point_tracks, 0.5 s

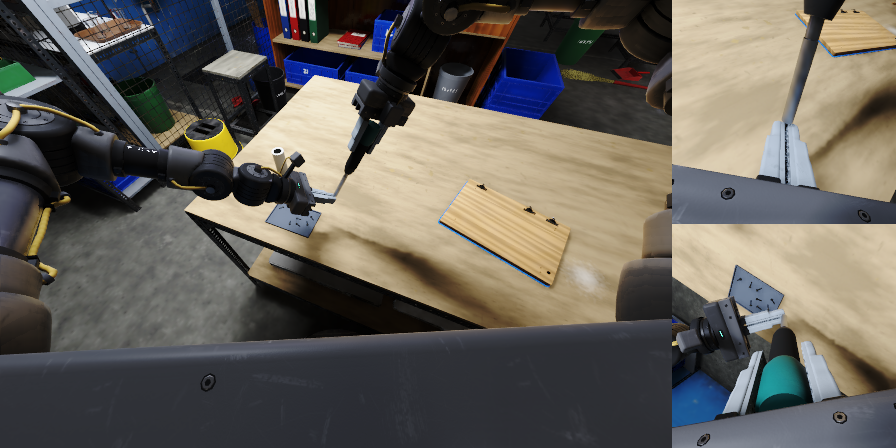R 57 -174 502, -37 60 71, 87 -3 49, 36. L -16 -71 617, 81 8 59, 30 80 -52, 2. Base. Camera 578, 0 -54 -84
0: (389.6, 90.8, 0.417)
1: (349.9, 143.4, 0.489)
2: (370.2, 146.9, 0.516)
10: (288.9, 190.3, 0.547)
11: (330.4, 200.2, 0.612)
12: (328.1, 194.4, 0.623)
base: (0.000, 0.000, 0.000)

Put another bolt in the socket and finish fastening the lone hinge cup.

0: (389.6, 90.3, 0.416)
1: (357.9, 145.7, 0.495)
2: (362.5, 143.9, 0.508)
10: (288.8, 190.3, 0.547)
11: (330.2, 200.1, 0.612)
12: (328.1, 194.7, 0.622)
